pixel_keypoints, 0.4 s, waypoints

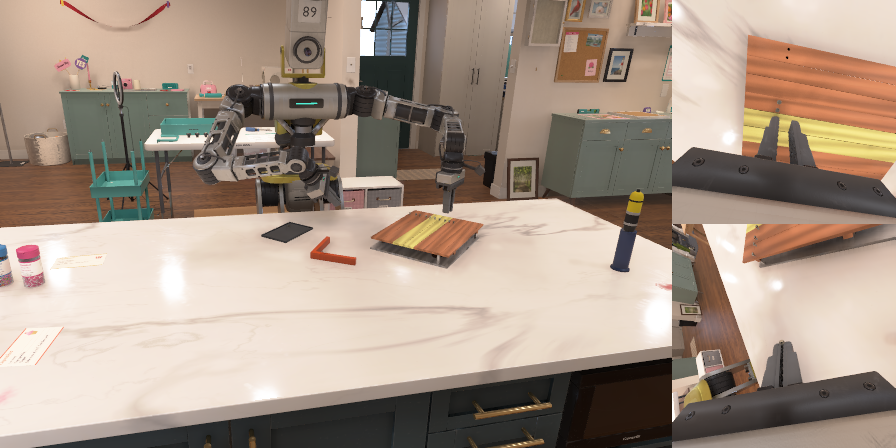R 0 -73 1560, 54 56 63, -9 78 -62, 2. L 354 -50 1537, -2 94 34, -58 26 -77, 15. Base. Camera 559, 2 -94 -34

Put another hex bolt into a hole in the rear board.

R491450498517462498520466501 L587405503581462503587459502 B500500500
